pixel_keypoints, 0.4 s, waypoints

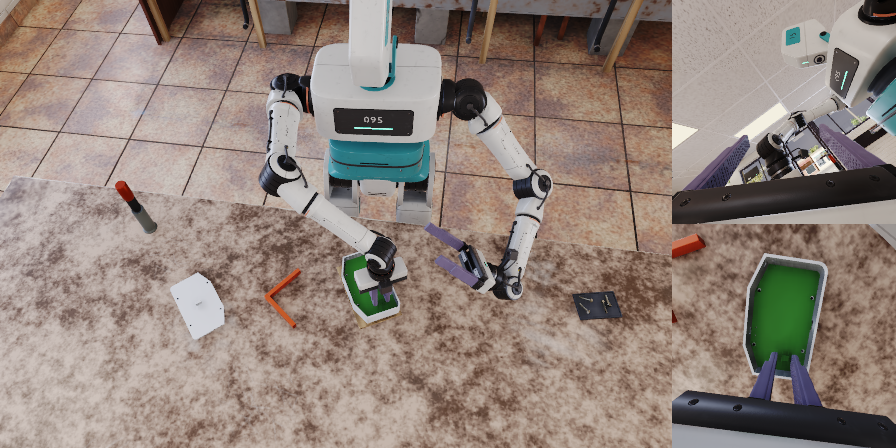R 124 207 1458, 7 54 84, 95 -30 11, 24. L 248 49 1300, -81 -47 -36, -4 -56 83, 128. Base. Camera 2176, -7 -53 -84

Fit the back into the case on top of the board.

R519570483512603485528600483 L632560500592503500603556500 B500500500
